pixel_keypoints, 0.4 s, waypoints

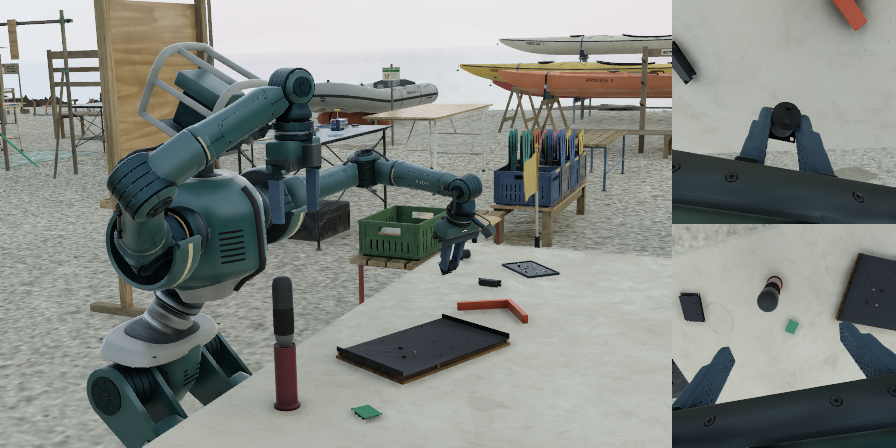R -68 -24 1452, 3 98 21, 45 -20 87, 110. L 281 96 2100, -11 86 49, -82 20 -54, 26. Base. Camera 1379, -3 -98 -20

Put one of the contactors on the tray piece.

R457373500 L614508448619586429626583423 B500500500
